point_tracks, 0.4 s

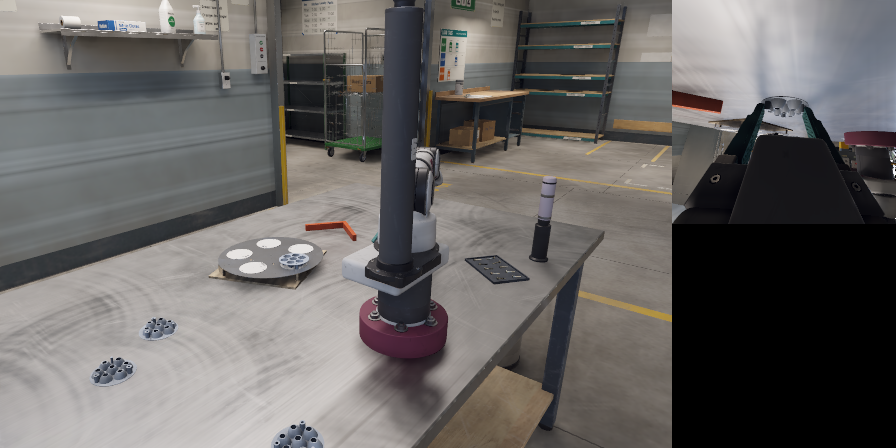R 135 54 1340, -59 78 -20, 60 26 -75, 56. Camera 510, -1 -94 -33
0: (406.6, 209.1, 1.364)
1: (373.8, 238.3, 1.369)
2: (392.3, 246.2, 1.311)

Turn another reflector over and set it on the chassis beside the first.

0: (406.4, 199.9, 1.353)
1: (375.0, 230.8, 1.359)
2: (392.3, 237.7, 1.305)
